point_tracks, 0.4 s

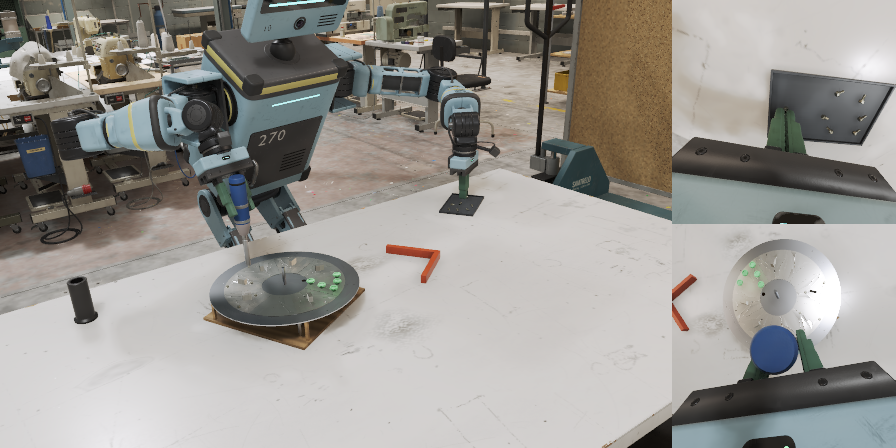R -200 -34 1263, 39 92 0, -74 31 -60, 34. L 375 -88 1760, 6 92 39, -52 36 -78, 2. Base. Camera 645, -6 -92 -39
0: (218.0, 154.6, 1.263)
1: (250.5, 203.3, 1.279)
2: (229.2, 210.7, 1.246)
10: (463.6, 153.6, 1.714)
11: (461.3, 194.2, 1.752)
12: (463.8, 191.8, 1.769)
base: (0.000, 0.000, 0.000)

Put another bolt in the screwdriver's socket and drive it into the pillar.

0: (219.4, 153.7, 1.266)
1: (245.2, 204.6, 1.271)
2: (237.3, 207.3, 1.259)
10: (463.6, 153.6, 1.714)
11: (461.4, 194.1, 1.753)
12: (463.8, 191.9, 1.768)
